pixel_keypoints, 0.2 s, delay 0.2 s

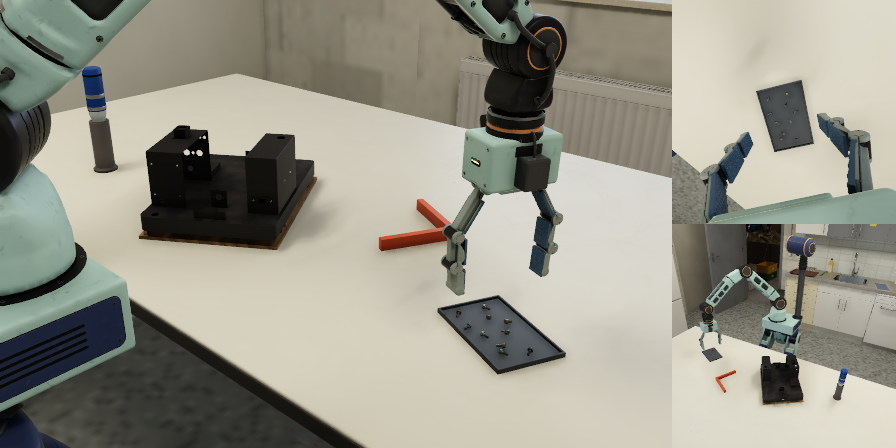R 201 61 884, 0 91 42, 92 -16 35, 110. Base. Camera 514, 0 -91 -42

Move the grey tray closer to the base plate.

R679445491623594493713565490 B500500500
